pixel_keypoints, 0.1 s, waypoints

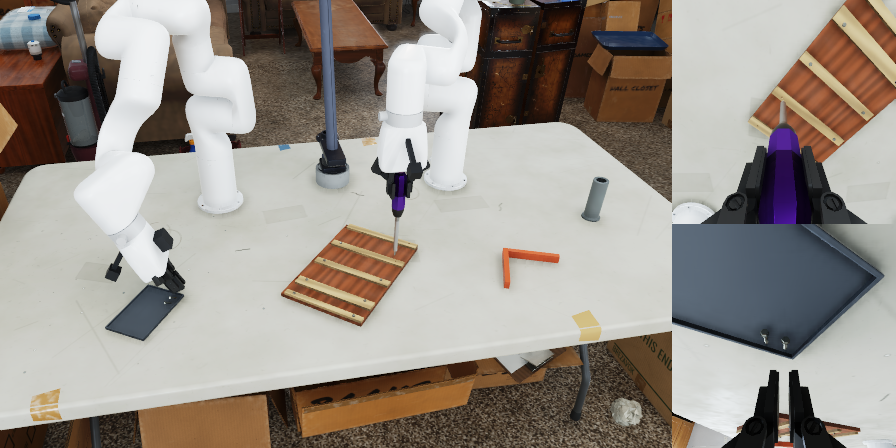R -353 123 1252, 42 71 56, -13 -56 82, 8. L 138 -83 1260, 0 85 53, -98 10 -16, 27. Camera 861, 0 -83 -56

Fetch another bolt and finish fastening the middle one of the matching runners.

R304525500337590498338576503 L565366499558442501567441498
